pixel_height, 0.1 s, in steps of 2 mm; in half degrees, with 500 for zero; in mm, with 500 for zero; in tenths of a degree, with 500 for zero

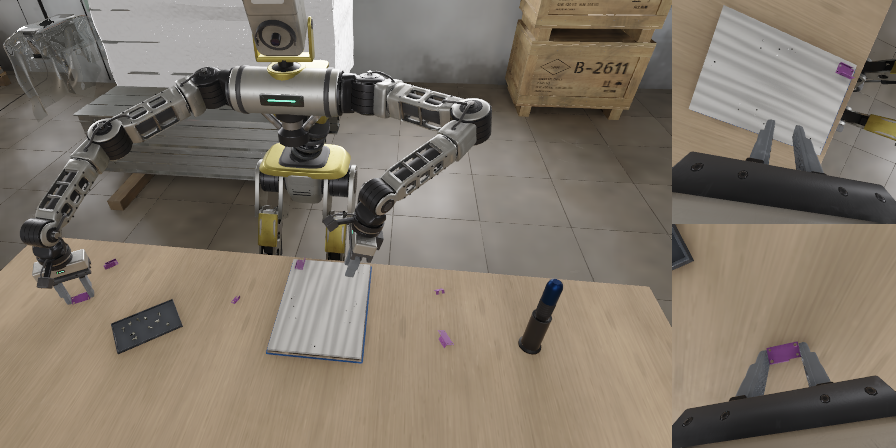R -679 816 733, 1 100 0, -91 0 -42, 42. L 12 719 720, -28 96 0, -2 0 100, 26. Base. Camera 1590, -2 63 77, 100 3 0

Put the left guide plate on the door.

R075287401500500500490 L341266437503483522500 B500500500
